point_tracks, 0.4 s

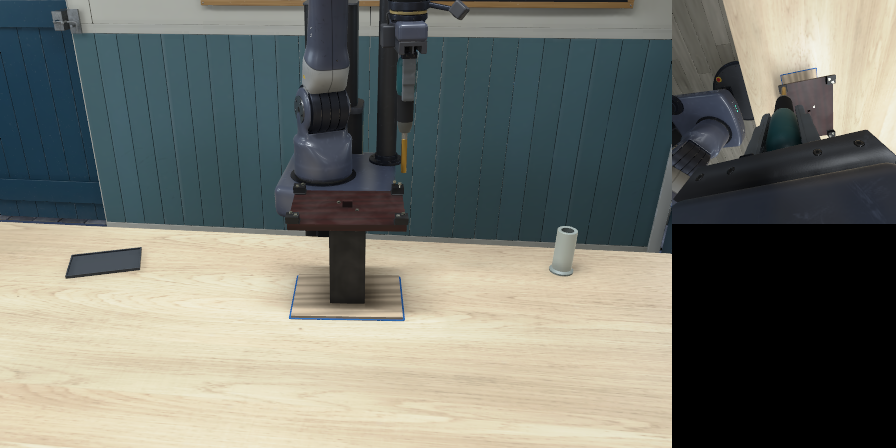R 123 -234 1096, 2 90 43, 6 43 -90, 34. Base. Camera 649, -1 -90 -43
0: (407.2, 18.6, 1.043)
1: (402.5, 86.3, 1.120)
2: (407.5, 93.7, 1.071)
base: (0.000, 0.000, 0.000)

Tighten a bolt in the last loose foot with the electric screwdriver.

0: (403.3, 28.2, 1.048)
1: (400.2, 97.2, 1.110)
2: (402.0, 100.1, 1.092)
